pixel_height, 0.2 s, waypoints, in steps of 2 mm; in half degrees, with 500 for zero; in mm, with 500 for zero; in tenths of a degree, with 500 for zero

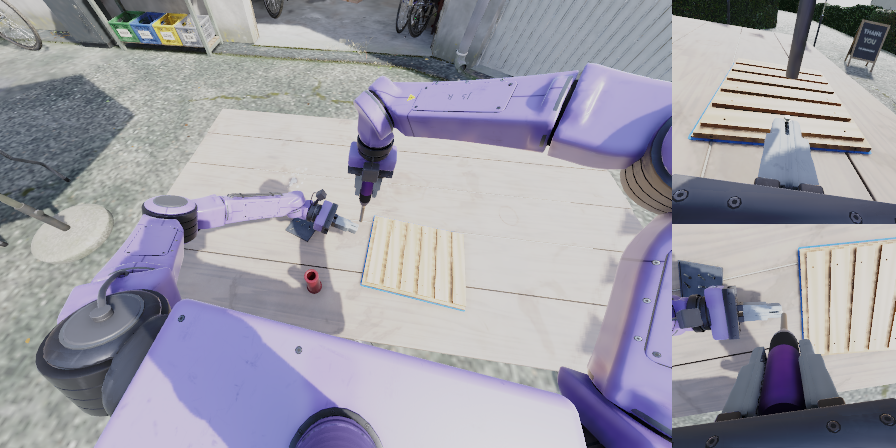R 75 435 353, 0 100 0, 99 0 -15, 31. L 58 636 355, 93 19 -33, -33 1 -94, 2. Base. Camera 1468, 0 86 50, 100 0 0

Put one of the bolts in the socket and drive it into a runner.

R366188517500500500490 L355227417498482494498 B500500500
